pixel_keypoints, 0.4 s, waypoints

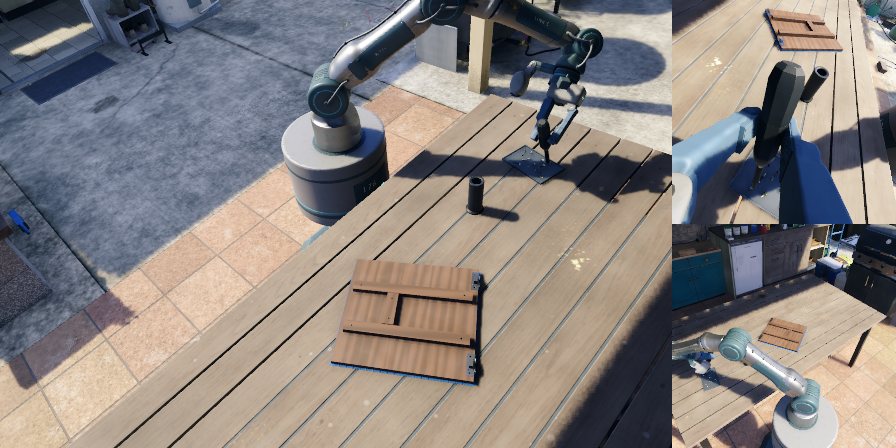R 530 -229 1300, -38 91 17, -74 -41 53, 29. Base. Camera 1770, -15 -68 -72

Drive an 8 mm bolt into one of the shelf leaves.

R715303504688363534684357524
